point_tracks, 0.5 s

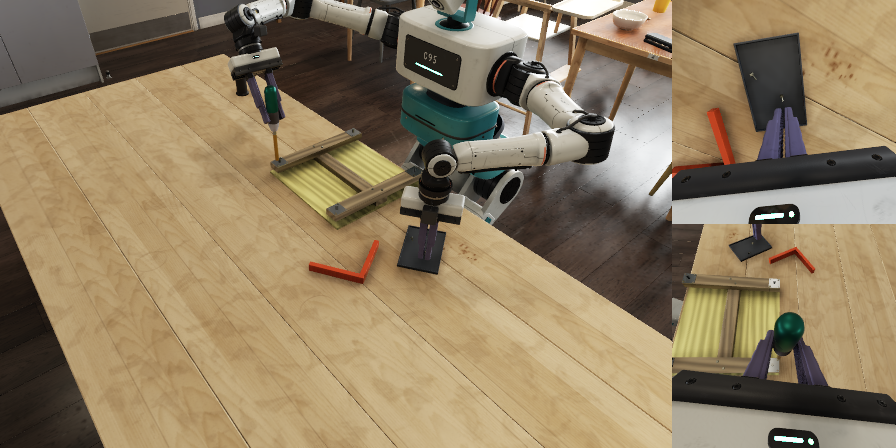R -163 -281 1302, 33 94 10, -86 34 -38, 32. L 207 67 1159, 1 76 65, 96 18 -22, 4. Base. Camera 839, -1 -76 -65
0: (256.9, 70.9, 1.290)
1: (281.5, 113.0, 1.312)
2: (263.5, 118.1, 1.292)
10: (430.0, 211.7, 1.081)
11: (429.1, 252.7, 1.156)
12: (418.7, 250.6, 1.162)
base: (0.000, 0.000, 0.000)

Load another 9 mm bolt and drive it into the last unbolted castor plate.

0: (257.0, 70.5, 1.290)
1: (276.2, 114.1, 1.305)
2: (269.2, 116.1, 1.298)
10: (431.2, 212.1, 1.096)
11: (430.4, 252.7, 1.171)
12: (418.9, 250.5, 1.177)
